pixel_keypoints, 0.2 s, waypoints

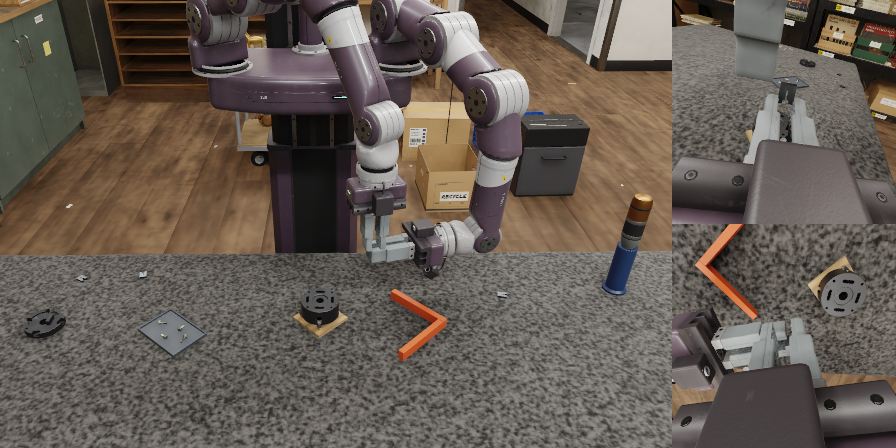R 68 31 1014, 0 85 52, -96 14 -23, 15. L 72 52 1064, -96 15 -23, -27 -51 82, 13. Base. Camera 748, 0 -85 -53

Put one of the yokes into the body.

R536434516543519515524523515 L595525500535536495539544505 B500500500
